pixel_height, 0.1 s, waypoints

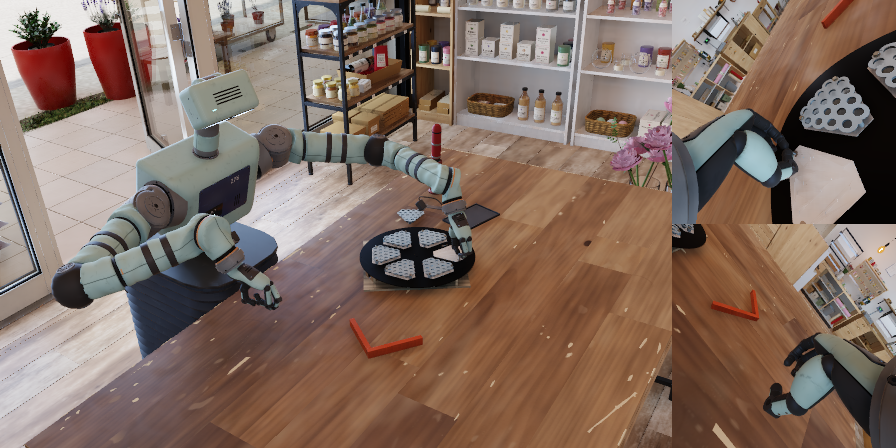R -219 860 1211, 0 100 0, 89 0 -45, 18, tips 14 18 91, 14 60 92, 5 36 62. L 261 967 1549, -1 100 3, -40 -3 92, 0, tips 15 -32 91, 15 -46 92, 5 -37 62. Base. Camera 1007, -3 48 88, 100 7 0

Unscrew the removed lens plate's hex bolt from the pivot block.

R261307148500499500499t500500500m500500499 L459255039500500500501t500498498i501505498m500500497 B500500500
